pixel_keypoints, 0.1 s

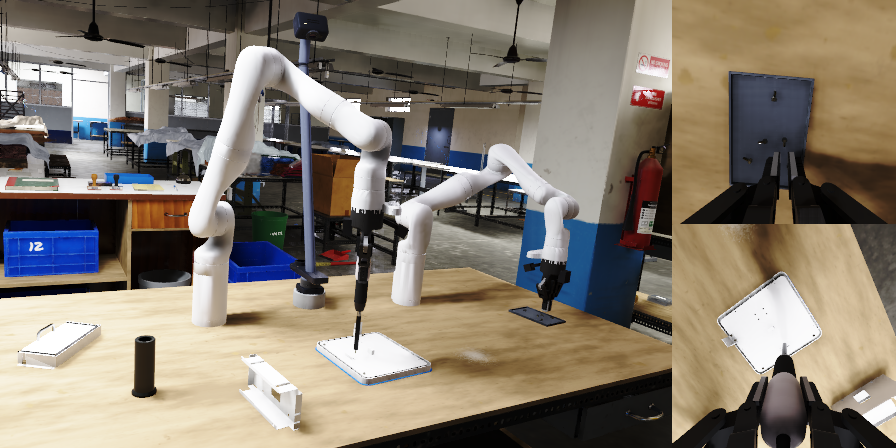R 62 107 1253, -6 98 18, -3 18 -98, 34. L 679 255 1743, -8 98 18, 78 -5 62, 8. Camera 551, 8 -98 -18

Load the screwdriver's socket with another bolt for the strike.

R528492498524567485524571511 L714568501712621503705622500
